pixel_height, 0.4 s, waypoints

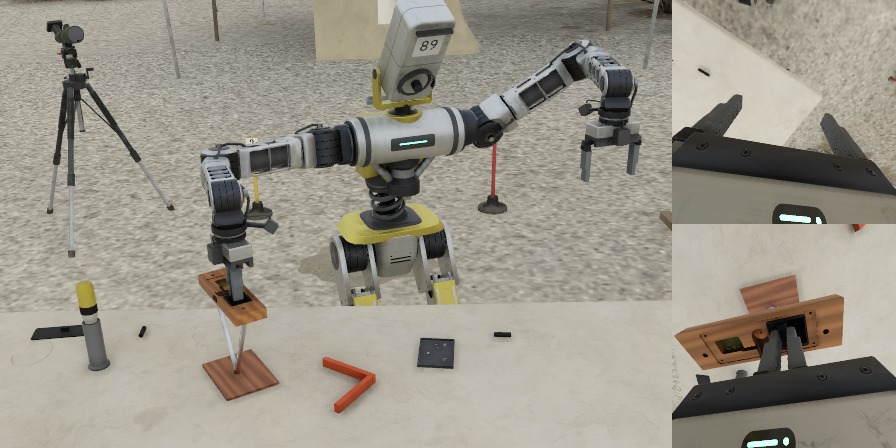R -234 706 1395, 0 100 -1, 48 -1 -88, 10. L 606 589 1700, 0 100 0, 96 0 28, 110. Base. Camera 922, -2 38 93, 100 4 0

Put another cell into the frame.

R235292214500500500507 L607172333 B500500500
